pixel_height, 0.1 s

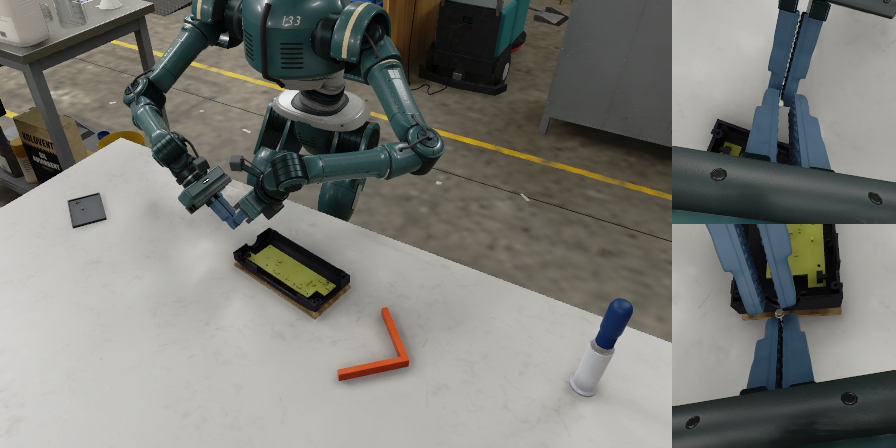R -225 783 945, 66 64 -39, -52 1 -86, 2. L -205 756 934, -55 77 33, 51 0 86, 10. Base. Camera 854, 0 64 77, 100 0 0

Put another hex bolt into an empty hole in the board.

R234221071500500500499 L239216094 B500500500
